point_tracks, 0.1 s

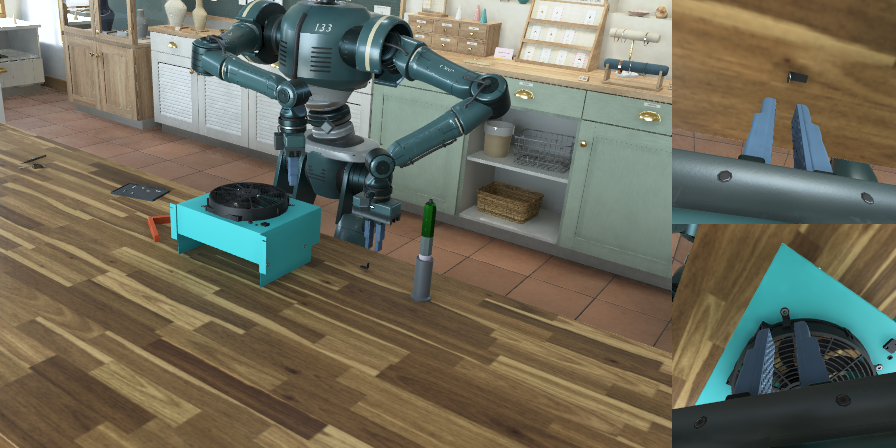R -104 -111 1736, -2 92 39, 15 39 -91, 20. L 92 50 1748, -5 92 38, -80 -26 54, 17. Base. Camera 770, 5 -92 -38
0: (292.1, 129.5, 1.689)
1: (291.2, 174.8, 1.754)
2: (292.9, 180.2, 1.717)
10: (376.2, 197.7, 1.702)
11: (366.6, 241.4, 1.758)
12: (379.0, 245.6, 1.738)
base: (0.000, 0.000, 0.000)

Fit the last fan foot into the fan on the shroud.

0: (292.1, 127.1, 1.687)
1: (291.2, 172.2, 1.754)
2: (293.1, 178.3, 1.713)
10: (376.2, 197.7, 1.702)
11: (366.6, 241.5, 1.757)
12: (378.9, 245.7, 1.738)
